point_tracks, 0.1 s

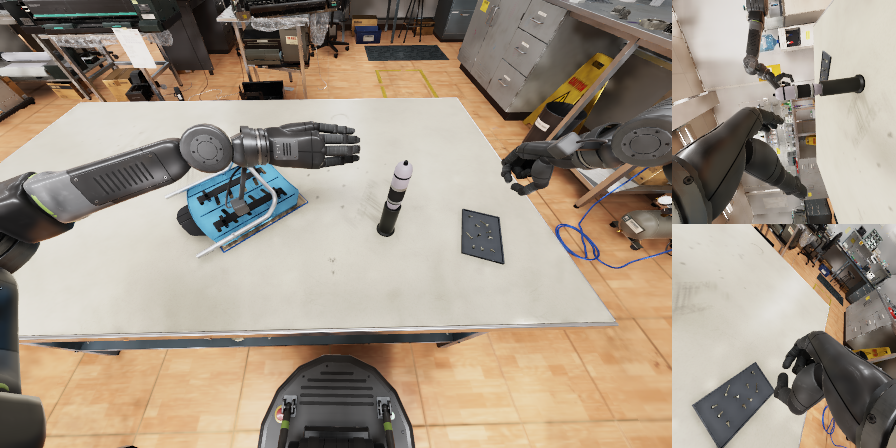R 384 -83 495, 0 59 81, -12 -80 59, 0, tips 18 35 107, 18 58 108, 6 43 74, -9 40 66, -21 39 60. L -15 -148 469, 47 -32 82, -88 -19 43, 96, tips 15 12 123, 21 -106 124, 4 -107 125, -12 -107 121, -28 -104 102. Base. Camera 1252, 0 -59 -81
0: (550.9, 136.6, 0.398)
1: (511.5, 188.9, 0.489)
2: (506.3, 182.5, 0.501)
3: (0.018, 0.035, 0.107)
4: (0.018, 0.058, 0.108)
5: (0.006, 0.043, 0.074)
6: (-0.009, 0.040, 0.066)
7: (-0.021, 0.039, 0.060)
10: (291.7, 156.9, 0.371)
11: (305.2, 150.7, 0.495)
12: (353.3, 153.8, 0.444)
13: (0.015, 0.012, 0.123)
14: (0.021, -0.106, 0.124)
15: (0.004, -0.107, 0.125)
16: (-0.012, -0.107, 0.121)
17: (-0.028, -0.104, 0.102)
base: (0.000, 0.000, 0.000)

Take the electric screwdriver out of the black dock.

0: (551.8, 152.0, 0.417)
1: (513.4, 199.4, 0.508)
2: (508.3, 193.0, 0.520)
3: (0.018, 0.036, 0.107)
4: (0.018, 0.058, 0.107)
10: (307.1, 190.8, 0.381)
11: (326.4, 163.5, 0.488)
12: (372.0, 181.9, 0.435)
14: (0.022, -0.106, 0.124)
15: (0.004, -0.106, 0.125)
16: (-0.012, -0.106, 0.122)
17: (-0.028, -0.104, 0.103)
